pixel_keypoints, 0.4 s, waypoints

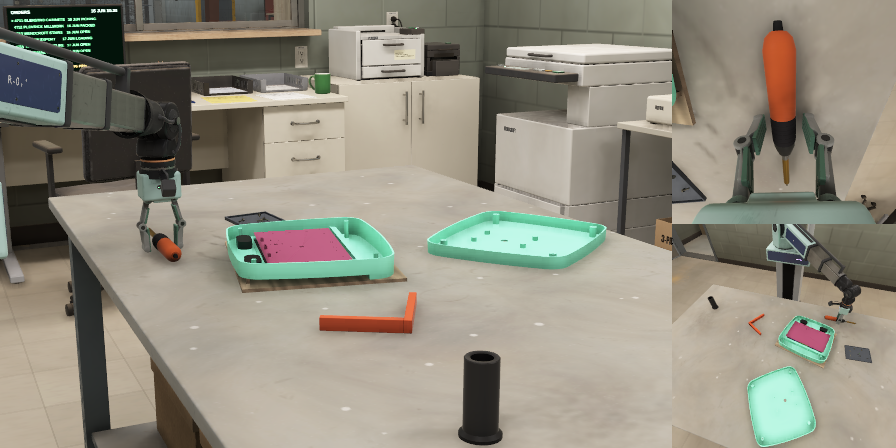R -324 34 1826, 1 97 23, -92 10 -38, 48. Base. Camera 473, -1 -97 -23

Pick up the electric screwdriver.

R323431500332524495321526505 B500500500
